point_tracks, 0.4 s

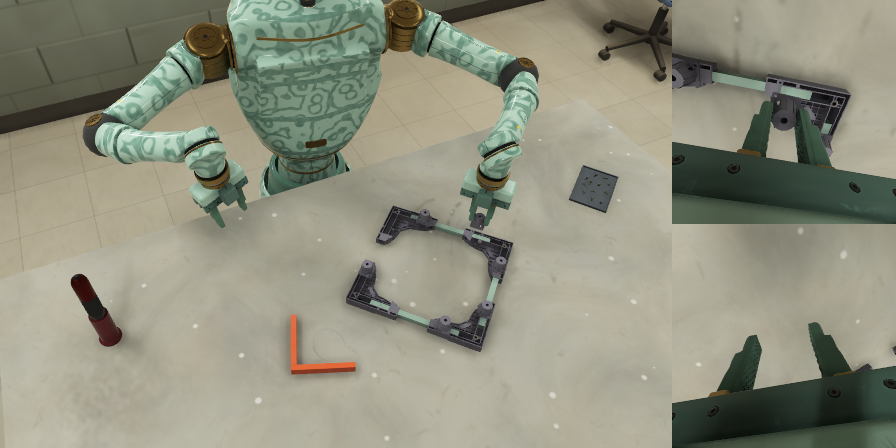R -231 -24 1259, 12 58 81, 72 -61 33, 52. L 338 -15 1342, -1 66 75, 91 32 -27, 25. Base. Camera 1086, 0 -66 -75
0: (214.5, 177.1, 1.162)
1: (217.3, 222.1, 1.247)
2: (242.8, 202.4, 1.271)
10: (489.8, 180.0, 1.251)
11: (488.3, 219.6, 1.336)
12: (469.6, 213.4, 1.348)
base: (0.000, 0.000, 0.000)

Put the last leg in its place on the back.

0: (206.0, 174.2, 1.172)
1: (204.4, 224.0, 1.241)
2: (225.2, 203.4, 1.282)
10: (488.0, 189.2, 1.273)
11: (482.2, 225.8, 1.361)
12: (473.9, 223.3, 1.366)
